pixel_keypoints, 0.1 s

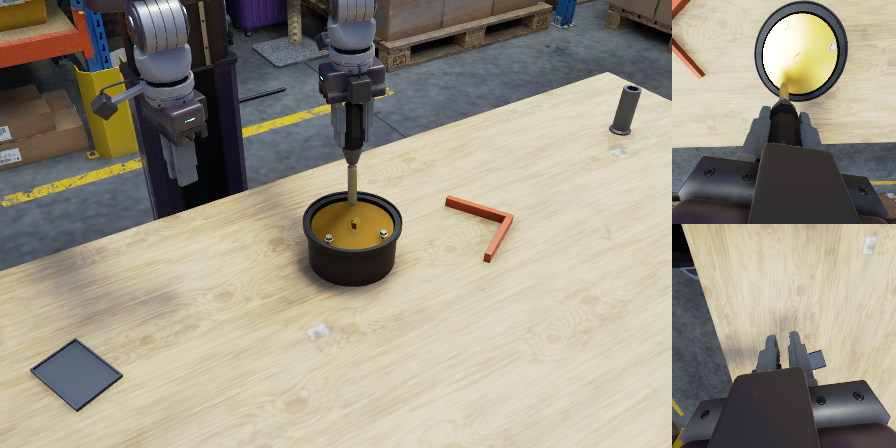R -225 -77 951, -1 78 63, 65 48 -59, 16. L 27 -147 1067, 2 80 60, -95 20 -23, 34. Base. Camera 1517, 0 -79 -62

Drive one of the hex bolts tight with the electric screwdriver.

R334311500 L515266503502371504526365502 B500500500
